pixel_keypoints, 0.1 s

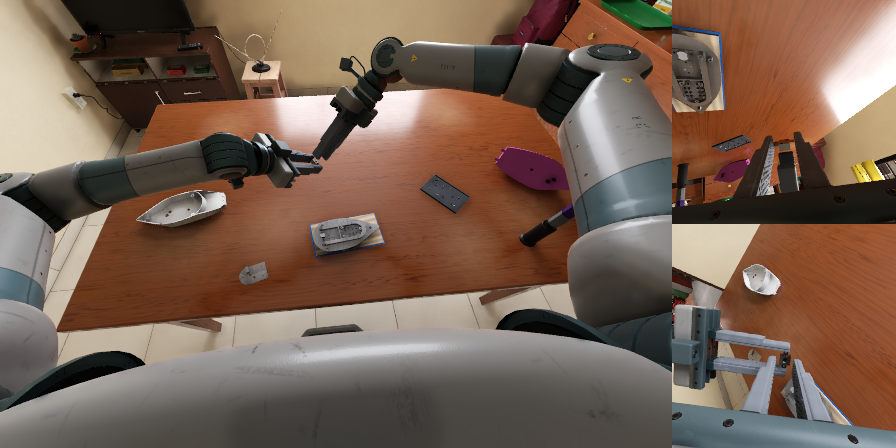R -37 -189 647, -60 62 51, 55 -15 82, 26. L -64 -166 662, 56 -15 82, -58 -78 25, 31. Base. Camera 691, 0 -50 -86

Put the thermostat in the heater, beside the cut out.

R513338500 L444405500472401498480417502
